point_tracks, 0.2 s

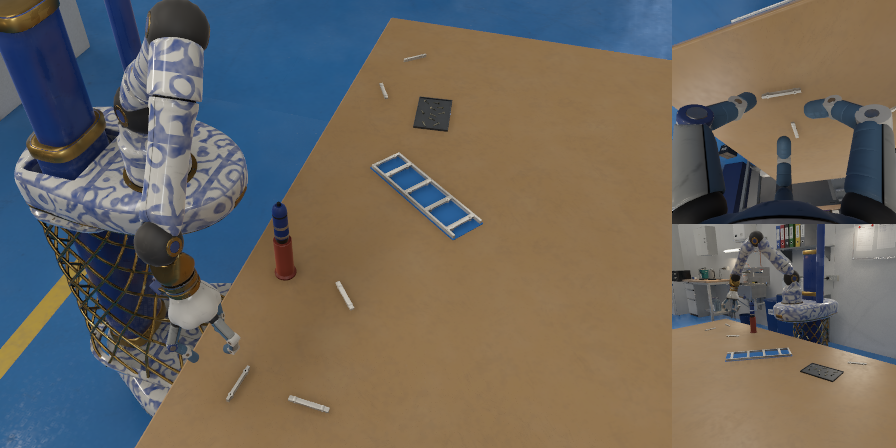R -215 215 1136, 23 74 63, 88 -44 19, 56, tips 0 -43 145, 28 16 135, -28 16 135. Base. Camera 1056, -1 -71 -71
0: (189.9, 298.3, 1.061)
1: (195.5, 353.3, 1.128)
2: (234.4, 333.3, 1.143)
3: (0.000, -0.043, 0.145)
4: (0.028, 0.016, 0.135)
5: (-0.028, 0.016, 0.135)
base: (0.000, 0.000, 0.000)

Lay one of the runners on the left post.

0: (192.1, 326.2, 1.072)
1: (203.3, 377.1, 1.142)
2: (237.2, 363.3, 1.143)
3: (0.000, -0.031, 0.133)
4: (0.025, 0.014, 0.133)
5: (-0.027, 0.015, 0.132)
